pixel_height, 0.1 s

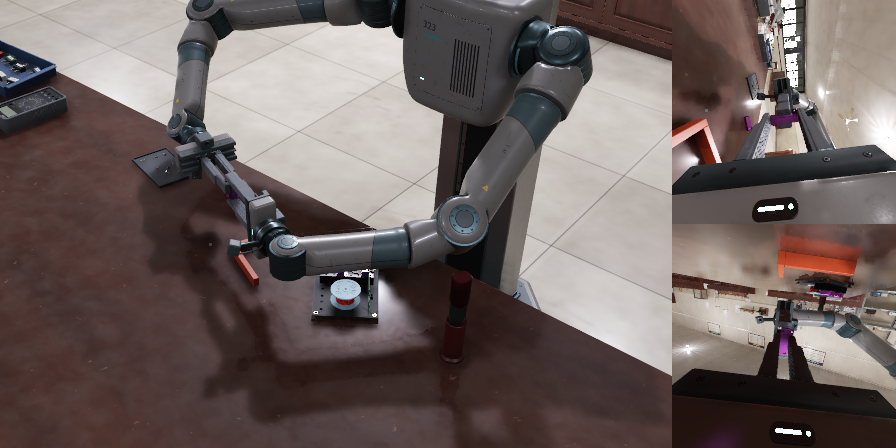R -196 1073 1578, 48 0 -88, 88 -3 48, 15. L -191 1073 1562, -48 1 88, -3 -100 -1, 50. Base. Camera 1217, 1 60 80, 100 -2 0

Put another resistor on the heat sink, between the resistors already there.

R230184144500500500493 L232189144501500500490 B500500500
